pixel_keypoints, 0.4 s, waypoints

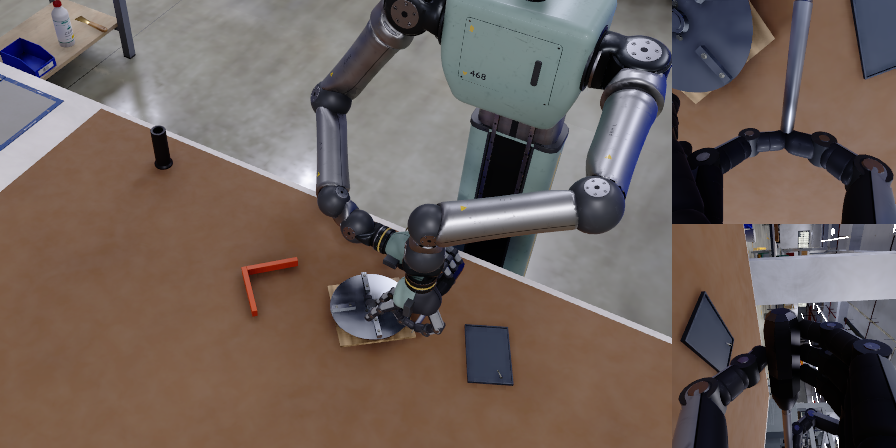R 242 103 1753, 83 42 -37, 4 -70 -71, 23, tips 0 -21 145, 23 20 146, 0 19 146, -23 18 146. L 156 211 1652, -2 69 73, 86 38 -34, 0, tips 0 9 129, 23 -91 138, 0 -5 130, -23 -90 138. Base. Camera 1477, 2 -68 -73

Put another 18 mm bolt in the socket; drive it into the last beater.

R563534500610577496612564503t500527487i500485495m500486495r500486494 L574610491575670491564662492t500499499i500497498m500501499r500496498 B500500500
